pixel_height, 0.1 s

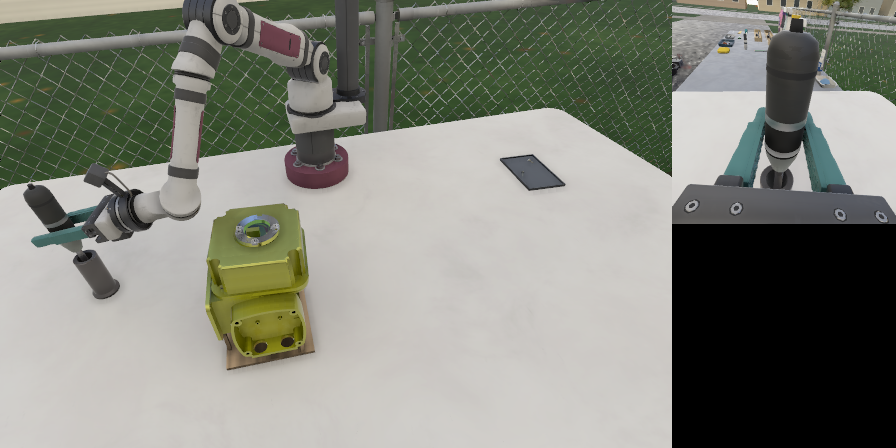R -500 408 474, -98 21 -4, -4 1 100, 36. Camera 561, -2 65 76, 100 4 0

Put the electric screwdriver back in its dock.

R051231151500500504490
